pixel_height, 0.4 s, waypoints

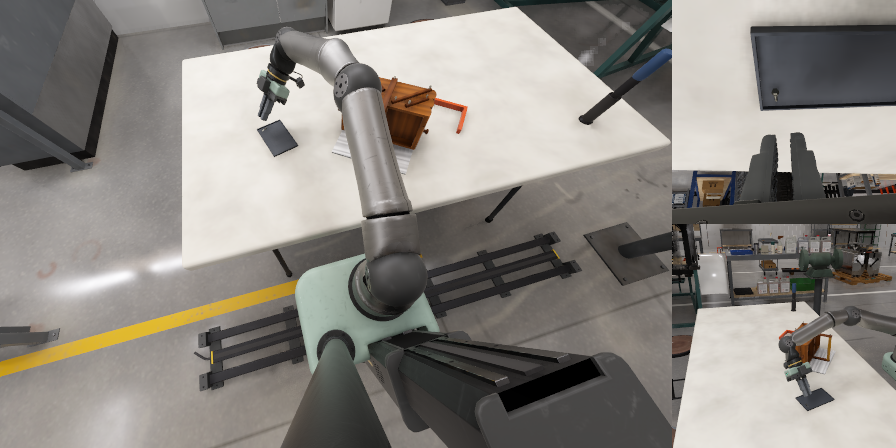R -253 558 658, -51 76 -40, 61 -1 -79, 10. Base. Camera 623, 0 91 40, 100 0 0

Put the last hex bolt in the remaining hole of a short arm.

R263121036499502503500 B500500500
